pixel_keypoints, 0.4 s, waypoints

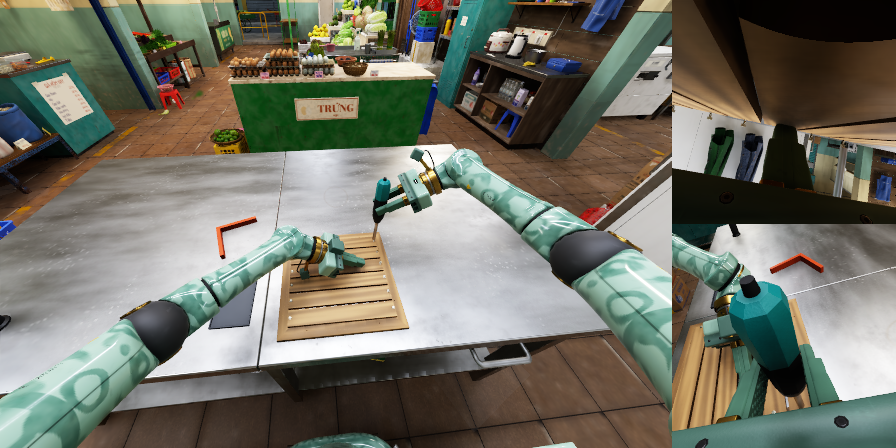R 117 -50 602, -86 39 32, -6 -71 70, 32. L 67 108 631, 87 29 40, -9 -70 70, 0. Base. Head -6 45. Camera 562, 0 -71 -71

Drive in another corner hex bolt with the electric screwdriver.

R585444507543482512540466500 L485540503522552503523561503 B500500500
